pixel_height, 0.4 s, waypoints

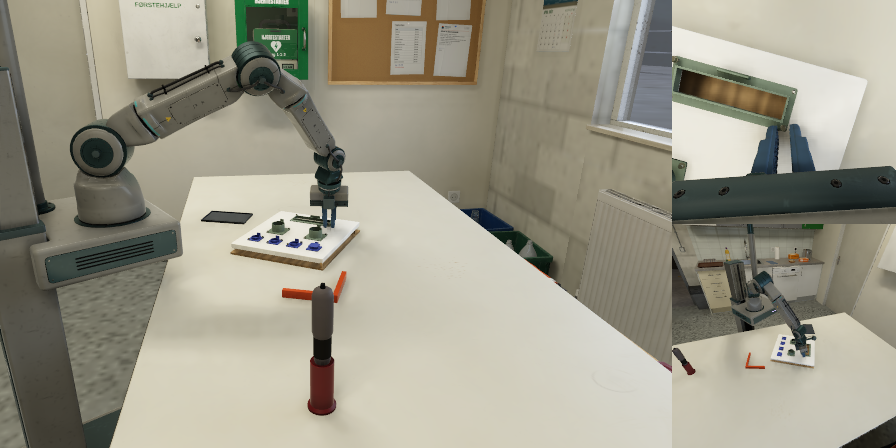R -12 523 1438, 0 97 24, 100 0 -1, 12. Base. Camera 569, 1 34 94, 100 -2 0

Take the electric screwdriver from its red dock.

R328220052
